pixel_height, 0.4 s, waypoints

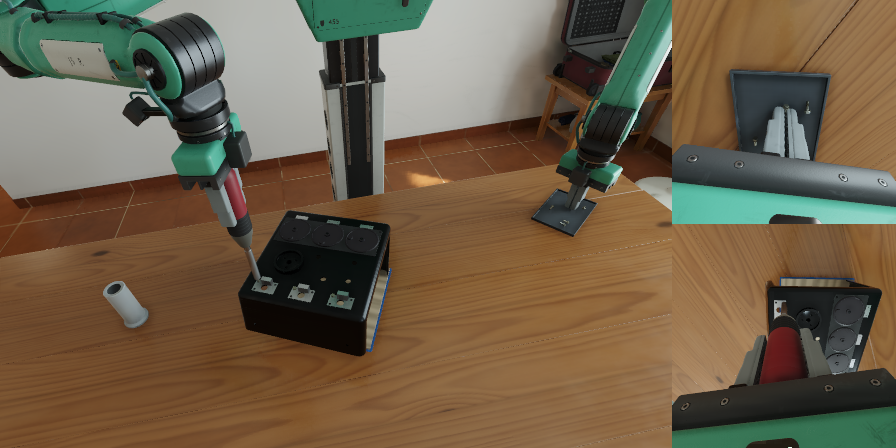R -176 326 405, 0 100 0, 10 0 100, 36. L 529 609 694, 0 100 0, 60 0 -80, 2. Camera 624, -5 67 74, 100 8 0

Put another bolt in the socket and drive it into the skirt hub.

R233209294500500500464 L572202014500500500499
